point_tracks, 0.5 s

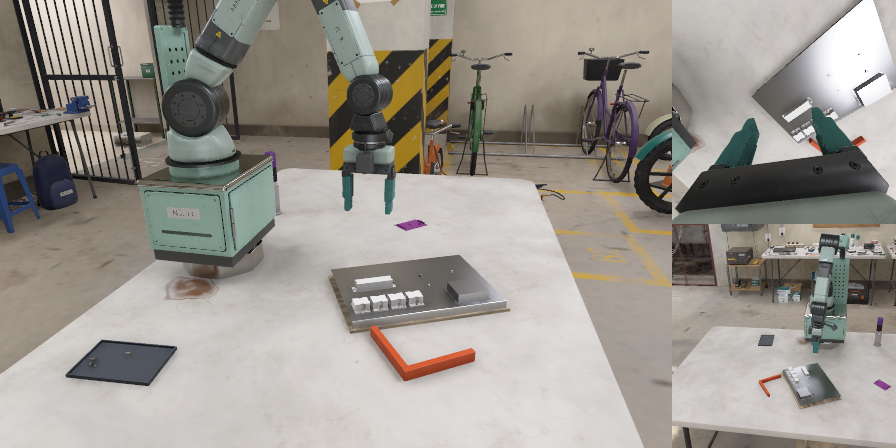R 67 -39 973, 1 94 34, 96 9 -28, 75. Camera 1271, -2 -93 -37
0: (368.3, 147.0, 0.932)
1: (345.4, 202.7, 0.986)
2: (389.9, 206.3, 0.960)

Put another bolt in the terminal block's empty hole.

0: (339.5, 118.5, 0.859)
1: (319.1, 179.2, 0.916)
2: (353.8, 186.3, 0.870)
